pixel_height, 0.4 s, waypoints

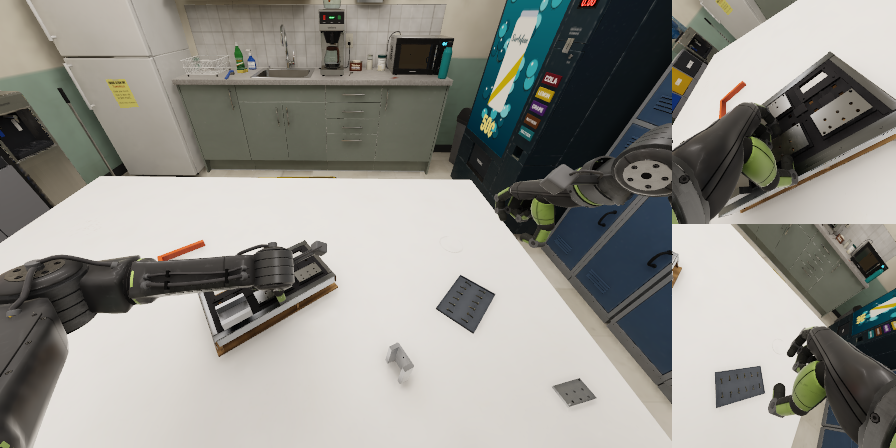R 335 321 367, 0 100 0, -16 0 99, 28, tips 16 17 107, 16 77 108, 6 44 74, -10 40 66, -21 39 59. L -149 526 379, 2 100 1, 57 0 -82, 20, tips 16 -23 107, 17 -72 108, 6 -45 63, -10 -43 56, -22 -42 51. Base. Head 1 39. Camera 584, 0 64 77, 100 0 0

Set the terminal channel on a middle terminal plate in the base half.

R511230263500500500501t499500500i500500500m500500500r500500500l501500499 L275290058500500500505t500503500i500498500m500501506r500503505l501501503 B500500500 E497500
